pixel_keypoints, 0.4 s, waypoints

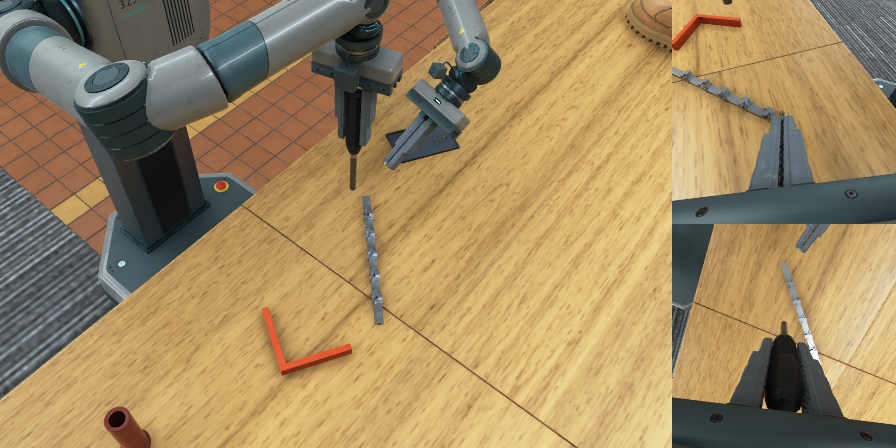R 31 -152 1013, 0 61 79, 90 35 -26, 28. L 115 -128 1262, -63 73 25, -61 -67 42, 2. Base. Camera 1020, 0 -61 -79

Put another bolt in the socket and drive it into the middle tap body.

R519276499506357498528368500 L583384475533432437538440438 B500500500
